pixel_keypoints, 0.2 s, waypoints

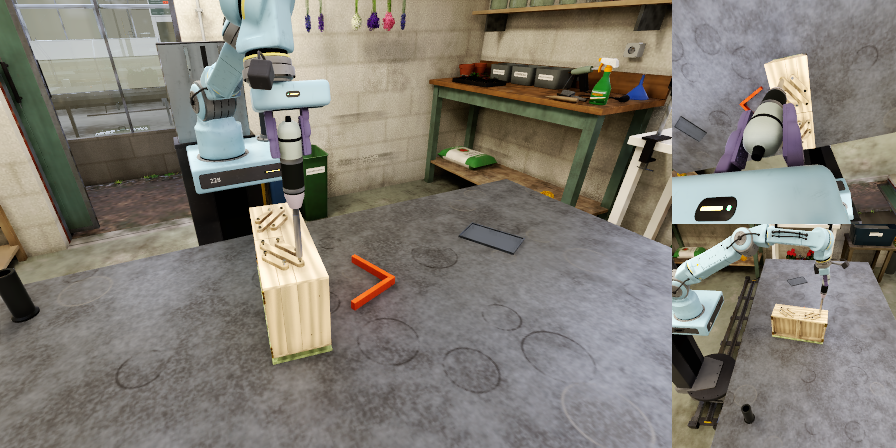R -80 -105 505, 10 97 24, -96 16 -25, 33. Base. Camera 521, -2 -88 -48

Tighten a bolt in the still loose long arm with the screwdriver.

R431256504457389501429393507
